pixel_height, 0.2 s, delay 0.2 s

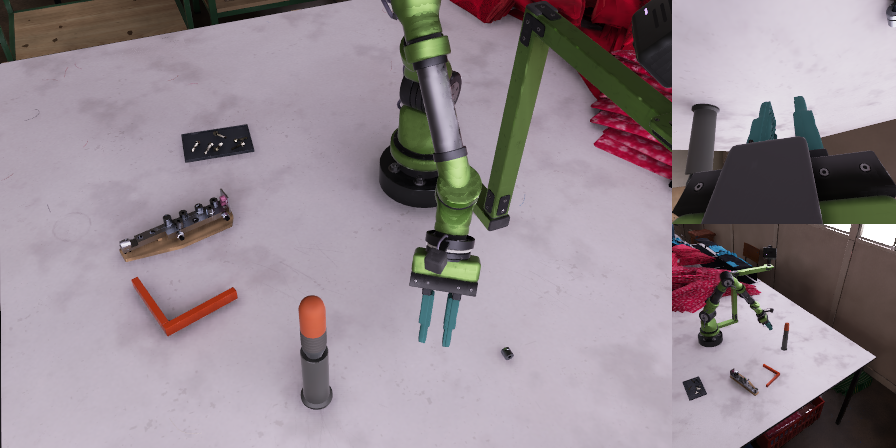R 141 784 562, -12 83 -54, 98 1 -21, 24. Camera 858, -1 70 71, 100 1 0

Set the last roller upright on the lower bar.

R474337065529468497500
